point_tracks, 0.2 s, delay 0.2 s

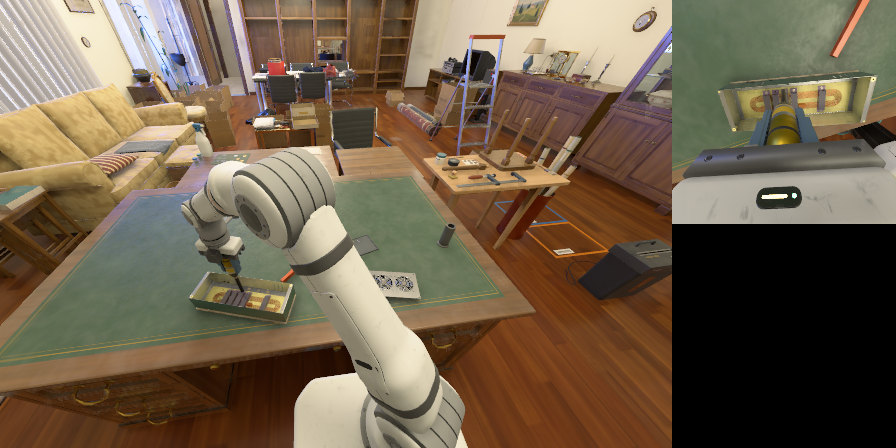R -320 134 685, -1 75 66, 99 12 -12, 32. Base. Camera 709, 0 -75 -66
0: (216.8, 239.5, 0.605)
1: (222.3, 265.7, 0.688)
2: (238.2, 268.1, 0.682)
base: (0.000, 0.000, 0.000)

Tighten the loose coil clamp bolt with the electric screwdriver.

0: (217.7, 241.1, 0.608)
1: (228.0, 267.8, 0.689)
2: (234.0, 268.7, 0.686)
